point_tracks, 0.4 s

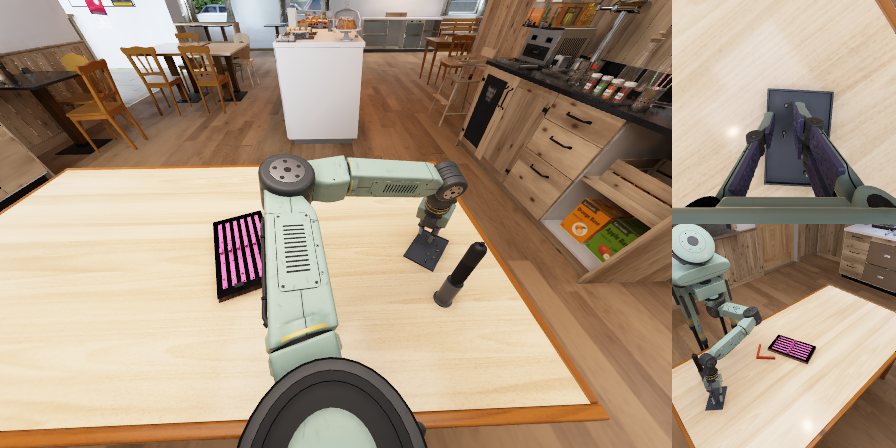R 295 25 724, 16 50 85, 82 40 -40, 23. Base. Head -2 45. Camera 574, 0 -71 -71
0: (434.1, 210.2, 0.622)
1: (419.8, 227.9, 0.732)
2: (432.8, 233.4, 0.715)
base: (0.000, 0.000, 0.000)
head: (-0.035, 0.787)

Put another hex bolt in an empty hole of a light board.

0: (430.8, 207.8, 0.629)
1: (421.6, 227.7, 0.734)
2: (431.0, 234.9, 0.712)
